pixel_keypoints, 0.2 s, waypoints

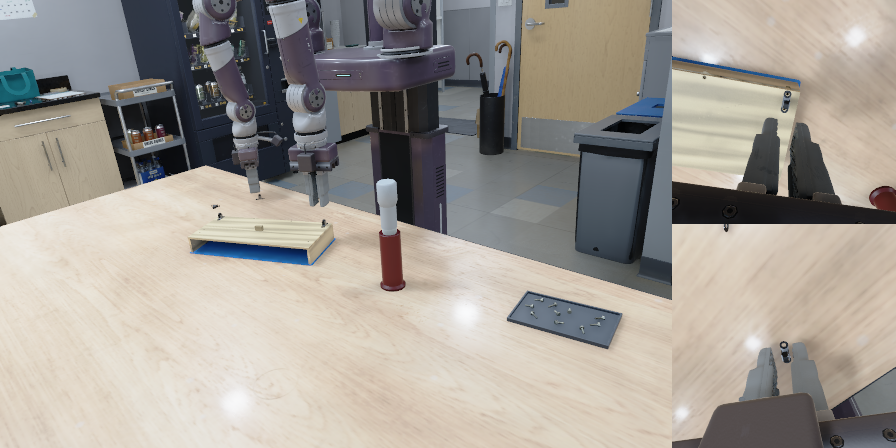R -236 -107 1476, 11 91 39, -13 -38 92, 17. L -37 -54 1117, 10 92 39, 92 6 -39, 14. Base. Camera 487, -10 -92 -39

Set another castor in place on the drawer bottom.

R412389503419452503420446503 L476383500 B500500500
